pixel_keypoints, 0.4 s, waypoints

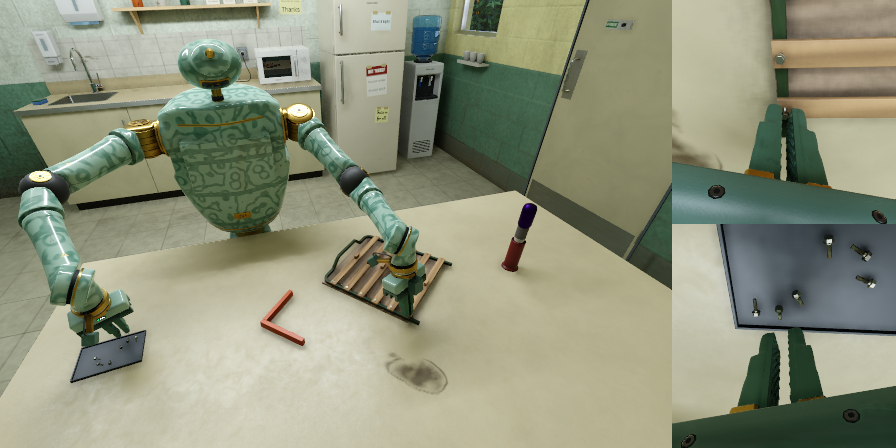R -541 267 810, -4 67 74, -81 41 -41, 9. L 184 223 834, 17 89 43, 76 -39 52, 6. Base. Camera 692, -3 -83 -55

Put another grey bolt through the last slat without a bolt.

R261623500294651502277662498 L566571501572625499567631504 B500500500
